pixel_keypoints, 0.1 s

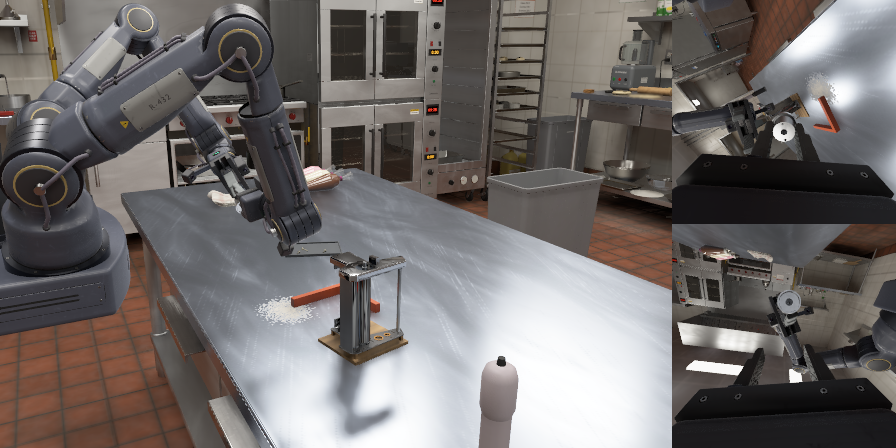R -168 -81 1191, -45 -34 83, -87 35 -33, 56. L -206 -55 1282, 40 65 -65, 28 58 76, 29. Base. Camera 529, 0 -96 -30

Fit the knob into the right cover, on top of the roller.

R438490513433448510398459506 L389413500406465491403457509 B500500500
